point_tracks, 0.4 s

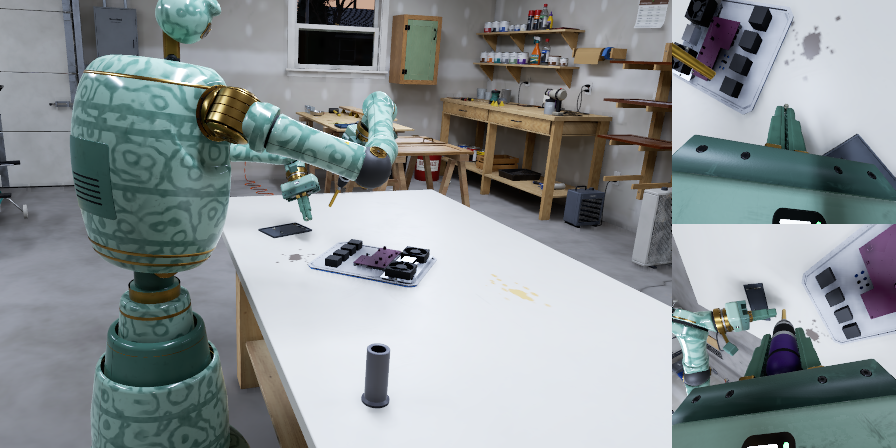R 35 -151 1612, -38 71 59, 58 68 -45, 32. L -88 -23 1745, 24 93 -29, -92 32 25, 2. Base. Camera 557, 4 -96 -28
0: (364.8, 135.5, 1.542)
1: (341.9, 163.7, 1.624)
2: (352.6, 175.4, 1.601)
10: (297.6, 180.1, 1.780)
11: (303.2, 216.7, 1.748)
12: (309.6, 214.4, 1.742)
base: (0.000, 0.000, 0.000)

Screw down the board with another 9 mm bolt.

0: (364.8, 135.5, 1.542)
1: (345.1, 167.2, 1.617)
2: (349.2, 171.7, 1.608)
10: (299.6, 182.1, 1.775)
11: (310.8, 216.2, 1.733)
12: (317.0, 214.3, 1.739)
